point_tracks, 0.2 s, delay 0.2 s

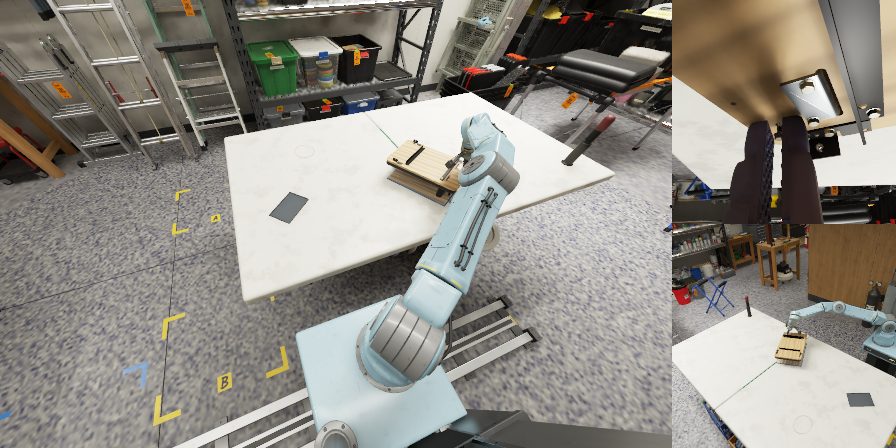R 536 -243 918, 33 41 85, -62 -59 52, 7. Base. Camera 678, 0 -62 -78
0: (471.3, 143.0, 0.816)
1: (468.9, 165.3, 0.911)
2: (462.8, 162.4, 0.925)
base: (0.000, 0.000, 0.000)

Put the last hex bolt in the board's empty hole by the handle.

0: (471.3, 143.0, 0.816)
1: (469.6, 165.6, 0.909)
2: (462.2, 162.0, 0.926)
